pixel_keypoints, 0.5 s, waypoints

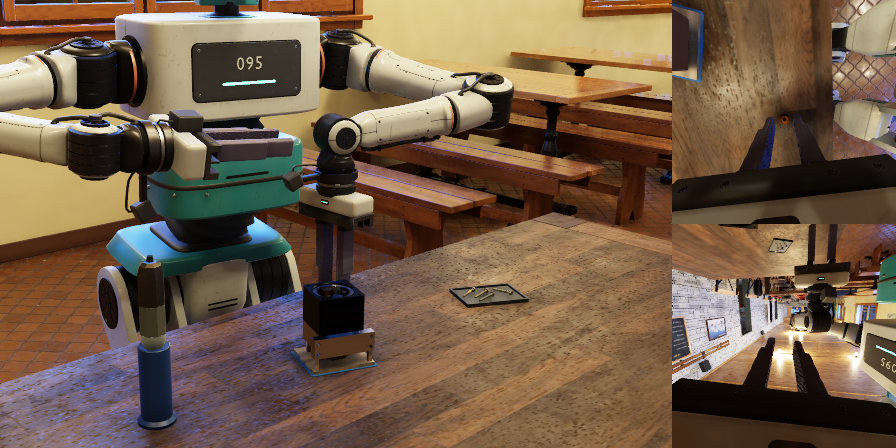R -83 -113 1216, 83 -9 55, -54 -40 74, 30. L -3 106 1460, -2 96 29, -70 -22 68, 31. Base. Camera 1311, 2 -96 -29

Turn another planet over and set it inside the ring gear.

R360383501449380498429360500 L498490500487587500508599500 B500500500
